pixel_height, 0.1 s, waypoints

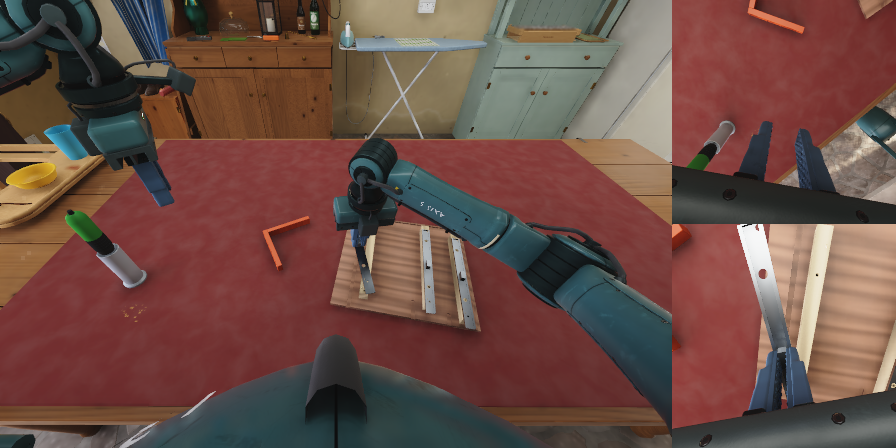R 50 423 375, -4 99 13, 99 2 16, 7. L -259 238 309, 0 100 0, 51 0 -86, 26. Base. Head 0 45. Camera 526, 0 71 71, 100 0 0

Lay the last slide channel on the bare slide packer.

R368244075487537498493 L161189288500500500500 B500501500 E501500
